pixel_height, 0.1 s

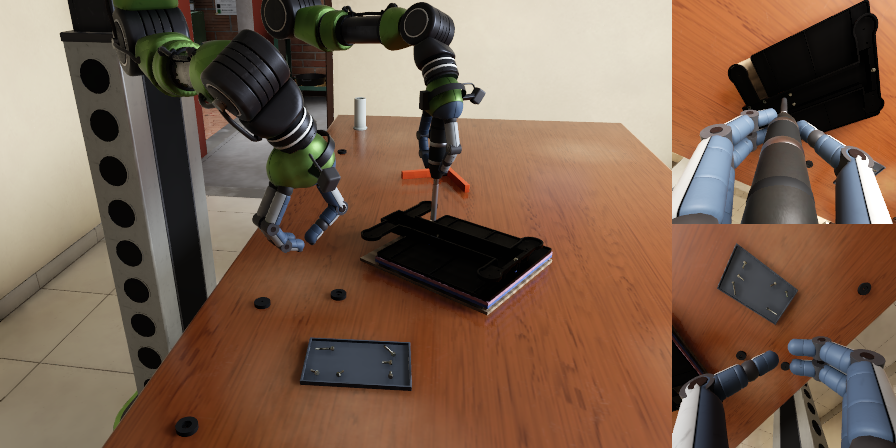R -50 339 657, -3 100 -4, -83 -5 -55, 9, tips 0 -14 130, 12 13 131, -12 13 131. L 181 334 969, 0 100 2, 32 2 -95, 20, tips 0 20 145, 12 -16 146, -12 -18 146. Base. Camera 511, -1 42 91, 100 2 0

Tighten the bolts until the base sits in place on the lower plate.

R301244172500500500501t500501500i500500500m500499500 L438165171500500500485t500468483i500522490m500527487 B500500500
